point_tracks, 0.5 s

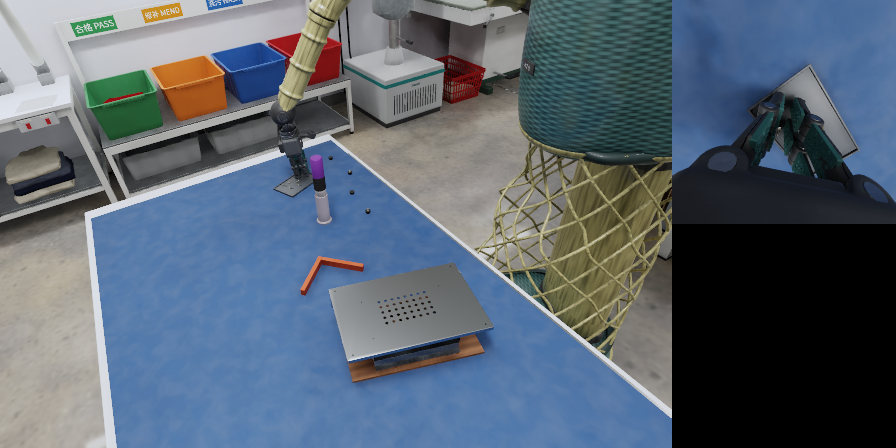R -125 -190 1572, 21 77 60, -2 62 -79, 12. Base. Camera 831, -9 -78 -61
0: (291.5, 141.3, 1.500)
1: (300.9, 168.3, 1.584)
2: (300.2, 172.9, 1.559)
base: (0.000, 0.000, 0.000)

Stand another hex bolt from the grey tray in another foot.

0: (291.5, 141.9, 1.501)
1: (300.9, 168.8, 1.586)
2: (300.2, 173.5, 1.561)
